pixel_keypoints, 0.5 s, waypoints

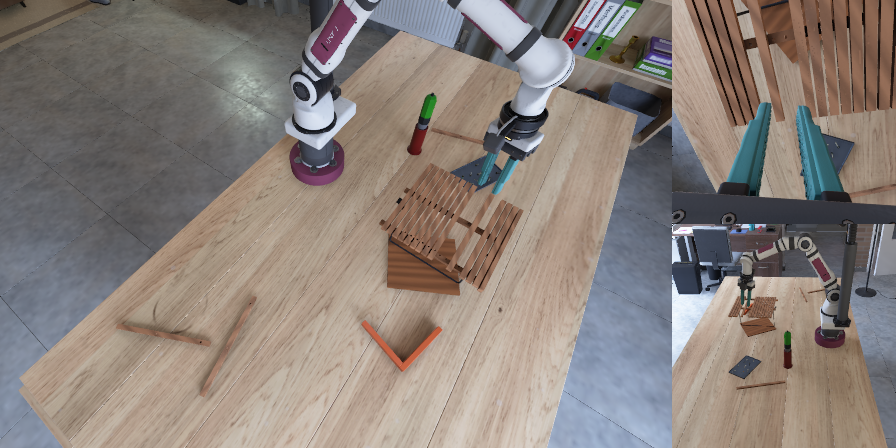R 326 -85 621, 9 59 80, -59 -62 52, 24. Camera 725, 0 -50 -87

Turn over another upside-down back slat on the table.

R682272619676353600665337601
